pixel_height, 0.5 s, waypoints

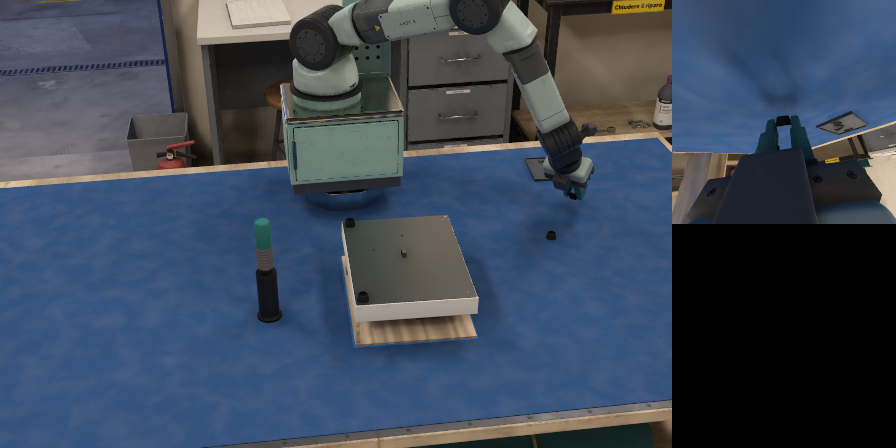R 509 983 1735, 34 83 45, -80 0 60, 21. Camera 1024, -1 52 85, 100 3 0

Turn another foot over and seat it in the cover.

R577199041465500525496
